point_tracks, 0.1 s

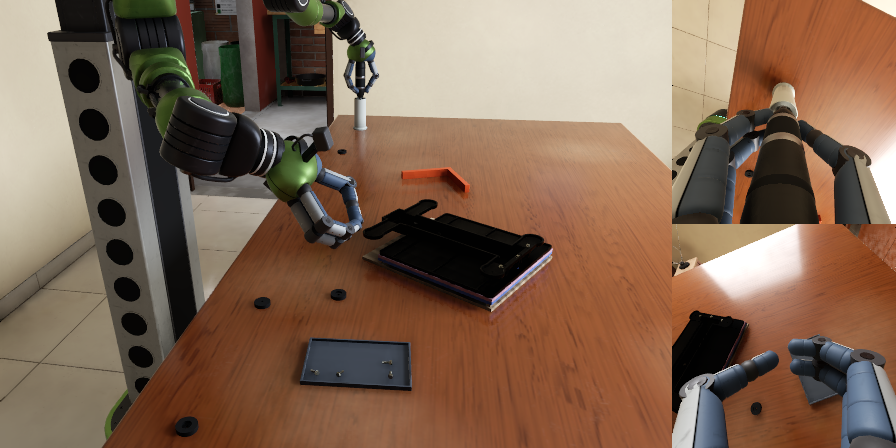R 28 7 738, 74 66 12, -35 54 -77, 10, tips 0 -14 130, 12 13 131, -12 13 131. L 81 -443 1825, 1 92 40, 100 -4 6, 19, tips 0 19 145, 12 -20 146, -12 -15 145. Base. Camera 511, -2 -91 -42
0: (288.5, 166.7, 0.723)
1: (360.1, 222.0, 0.749)
2: (352.9, 234.1, 0.727)
3: (0.000, -0.014, 0.130)
4: (0.012, 0.013, 0.131)
5: (-0.012, 0.013, 0.131)
10: (360.2, 49.2, 1.777)
11: (365.9, 87.3, 1.826)
12: (353.9, 87.5, 1.824)
13: (0.000, 0.019, 0.145)
14: (0.012, -0.020, 0.146)
15: (-0.012, -0.015, 0.145)
base: (0.000, 0.000, 0.000)

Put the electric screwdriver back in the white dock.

0: (288.4, 166.8, 0.723)
1: (360.0, 222.1, 0.749)
2: (352.9, 234.2, 0.727)
3: (0.000, -0.013, 0.130)
5: (-0.012, 0.012, 0.131)
10: (360.2, 50.5, 1.778)
11: (363.6, 88.6, 1.828)
12: (356.2, 88.8, 1.826)
13: (0.000, -0.013, 0.128)
14: (0.012, 0.008, 0.133)
15: (-0.012, 0.006, 0.134)
